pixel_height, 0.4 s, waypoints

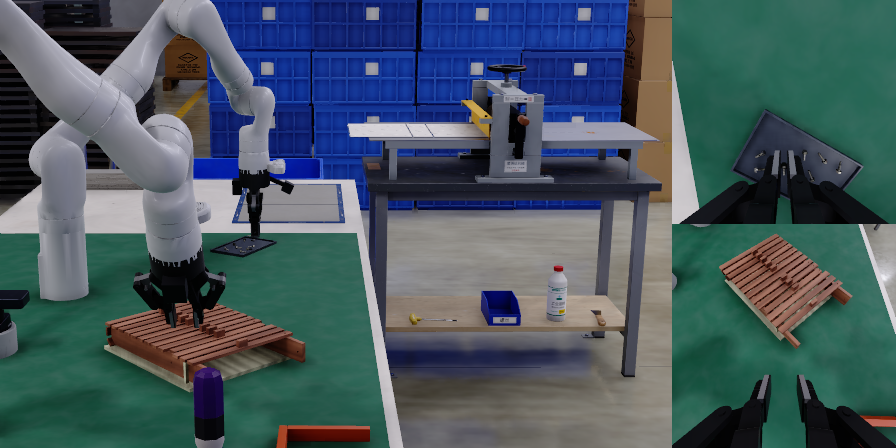R -223 497 1439, -1 86 50, 100 0 2, 28. L -196 619 2439, 0 100 0, 2 0 -100, 6. Camera 669, 0 24 97, 100 0 0

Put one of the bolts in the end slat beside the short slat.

R183312171 L254218069499501500494
